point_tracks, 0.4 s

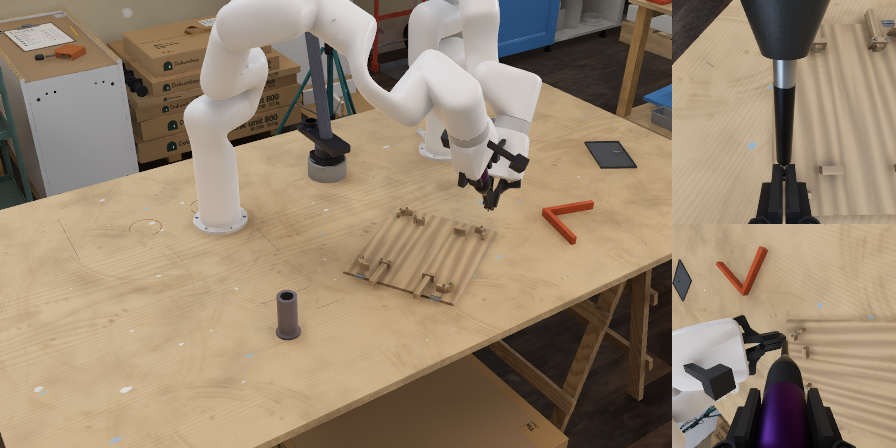R 281 -108 1539, 28 41 87, -47 85 -25, 35. L 339 -55 1703, -27 96 1, -88 -25 39, 2. Camera 983, 0 -84 -54
0: (469.7, 137.3, 1.435)
1: (483.6, 156.6, 1.546)
2: (471.7, 179.7, 1.532)
10: (505.5, 144.6, 1.702)
11: (485.8, 196.5, 1.707)
12: (495.3, 198.9, 1.699)

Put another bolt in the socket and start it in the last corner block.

0: (470.7, 137.4, 1.436)
1: (478.1, 163.4, 1.545)
2: (478.0, 172.6, 1.536)
10: (505.6, 144.3, 1.701)
11: (486.3, 196.3, 1.706)
12: (495.1, 198.5, 1.698)
